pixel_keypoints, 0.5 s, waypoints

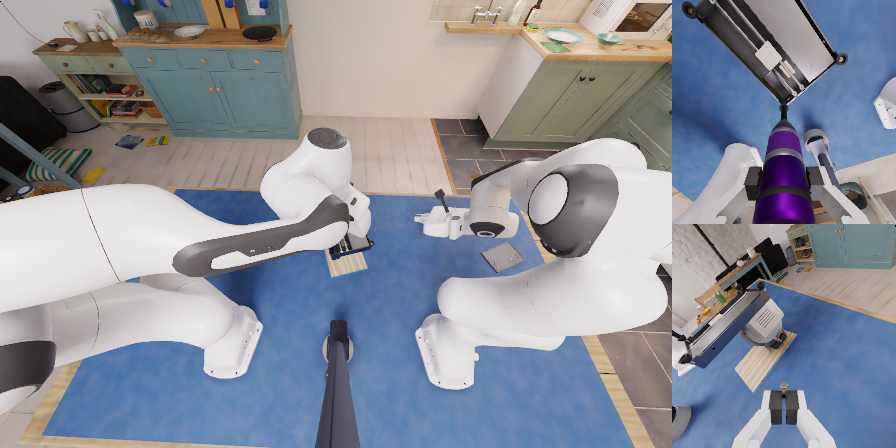R 303 -22 867, -86 -9 50, 50 -37 79, 3. L -13 6 641, 0 54 84, 89 38 -25, 37. Camera 901, 0 -55 -83

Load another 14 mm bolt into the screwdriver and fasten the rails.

R602490512566485490568477495 L493460505498505511491501497
